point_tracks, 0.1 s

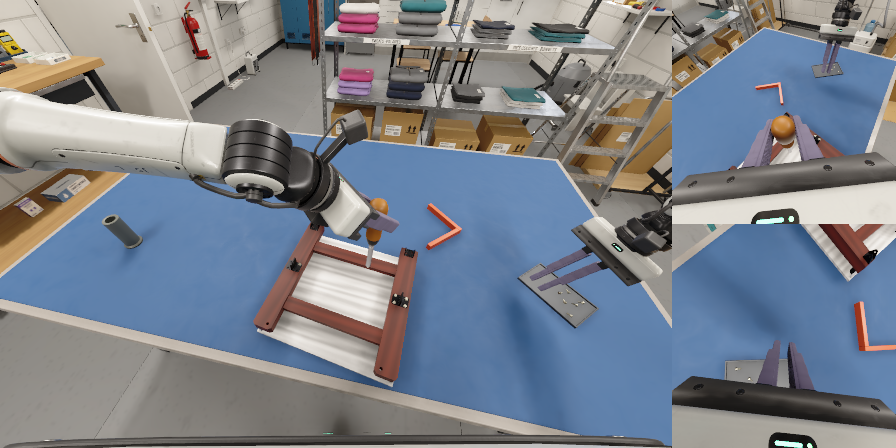R 485 135 568, -43 60 67, -33 -80 50, 15. L 85 -12 436, 63 20 75, 49 65 -58, 35. Base. Camera 582, 0 -66 -75
0: (599.9, 254.1, 0.487)
1: (546.1, 287.1, 0.560)
2: (535.0, 273.6, 0.577)
10: (341.7, 197.7, 0.345)
11: (391.4, 226.2, 0.420)
12: (373.1, 206.9, 0.452)
base: (0.000, 0.000, 0.000)

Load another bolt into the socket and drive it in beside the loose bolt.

0: (613.7, 253.2, 0.488)
1: (567.4, 287.4, 0.567)
2: (553.9, 275.0, 0.585)
10: (308.4, 198.2, 0.348)
11: (356.9, 218.1, 0.435)
12: (350.5, 211.4, 0.446)
